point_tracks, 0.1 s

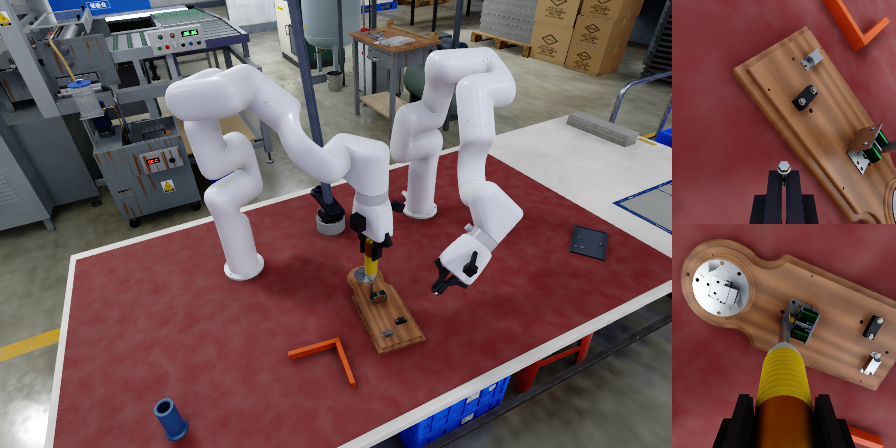R 89 59 1009, 5 80 59, 64 43 -63, 34. L 274 164 1052, -64 76 10, -76 -65 0, 2. Camera 858, -6 -80 -60
0: (370.5, 207.2, 0.937)
1: (362.9, 241.5, 1.026)
2: (377.7, 251.5, 0.992)
10: (469.8, 250.8, 1.040)
11: (435.8, 282.3, 1.052)
12: (442.2, 287.7, 1.052)

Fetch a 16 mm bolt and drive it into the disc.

0: (370.0, 208.7, 0.941)
1: (364.3, 243.9, 1.025)
2: (375.5, 251.5, 0.999)
10: (463.3, 252.9, 1.037)
11: (428.5, 283.7, 1.049)
12: (434.3, 289.0, 1.046)
